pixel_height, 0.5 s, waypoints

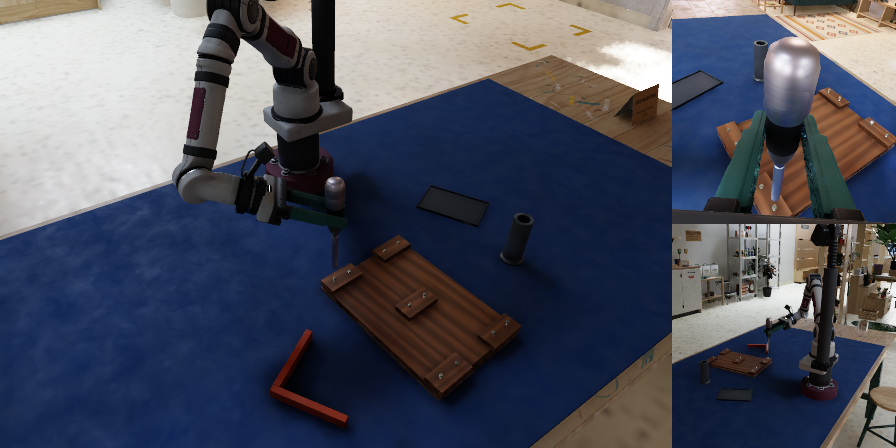R 8 551 668, 94 33 7, 7 0 -100, 29. Camera 741, 0 65 76, 100 -1 0

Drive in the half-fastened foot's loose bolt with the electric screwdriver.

R337222171500500500471
